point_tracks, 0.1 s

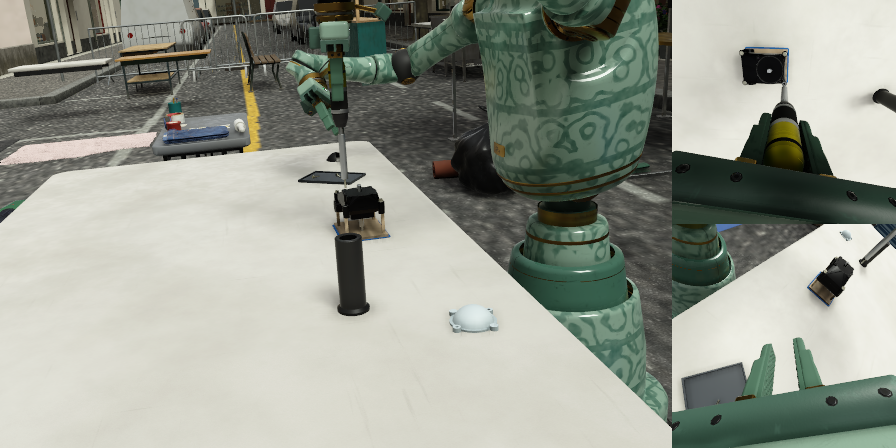R -8 -232 1636, 35 80 -49, -54 -26 -80, 23. L 4 -232 1208, 5 95 31, -4 31 -95, 31. Base. Camera 428, -8 -95 -31
0: (314.8, 90.7, 1.695)
1: (336.6, 129.2, 1.653)
2: (326.9, 122.6, 1.619)
10: (333.9, 20.7, 1.171)
11: (336.6, 93.5, 1.184)
12: (337.7, 89.8, 1.232)
base: (0.000, 0.000, 0.000)

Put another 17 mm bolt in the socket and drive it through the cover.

0: (316.1, 87.0, 1.727)
1: (335.4, 129.0, 1.701)
2: (328.3, 121.6, 1.659)
10: (334.3, 30.8, 1.176)
11: (337.1, 102.8, 1.194)
12: (337.8, 99.5, 1.233)
